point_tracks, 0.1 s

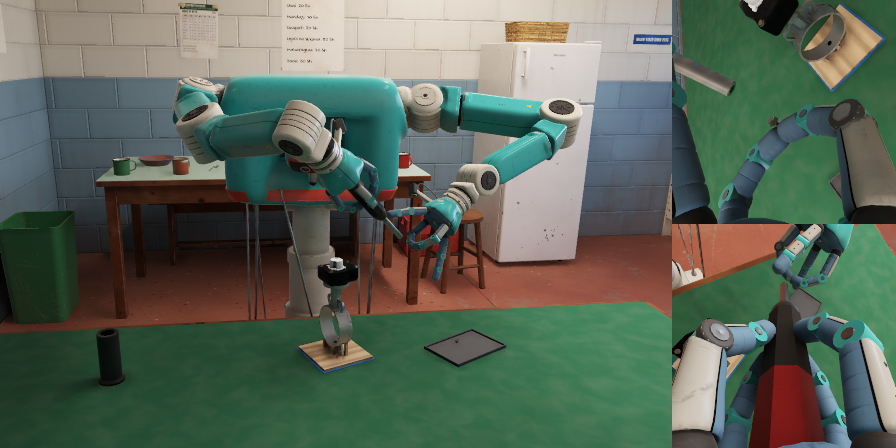R 52 -48 1089, 51 47 72, 54 48 -69, 21, tips 0 -17 123, 18 0 122, 0 18 123, -16 0 123. L 155 49 1220, -69 67 -28, -45 -9 89, 0, tips 0 4 111, 87 0 116, 0 -5 111, -87 0 116. Base. Camera 587, 1 -96 -27
0: (329.1, 160.8, 1.003)
1: (357.0, 191.6, 1.104)
2: (370.0, 201.8, 1.075)
3: (0.000, -0.017, 0.123)
4: (0.018, 0.000, 0.122)
5: (0.000, 0.018, 0.123)
6: (-0.016, 0.000, 0.123)
10: (448.8, 207.9, 1.254)
11: (408.6, 246.4, 1.229)
12: (414.2, 247.6, 1.211)
13: (0.000, 0.004, 0.111)
14: (0.087, 0.000, 0.116)
15: (0.000, -0.005, 0.111)
16: (-0.087, 0.000, 0.116)
base: (0.000, 0.000, 0.000)

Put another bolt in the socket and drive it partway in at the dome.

0: (337.3, 156.1, 1.015)
1: (365.5, 192.4, 1.108)
2: (374.3, 197.6, 1.089)
3: (0.000, 0.002, 0.112)
4: (-0.012, 0.006, 0.103)
5: (0.001, -0.013, 0.102)
6: (0.013, 0.006, 0.104)
10: (448.8, 207.9, 1.254)
11: (408.6, 246.3, 1.229)
12: (414.2, 247.6, 1.211)
13: (0.000, 0.000, 0.108)
14: (0.087, 0.000, 0.115)
15: (0.000, 0.001, 0.107)
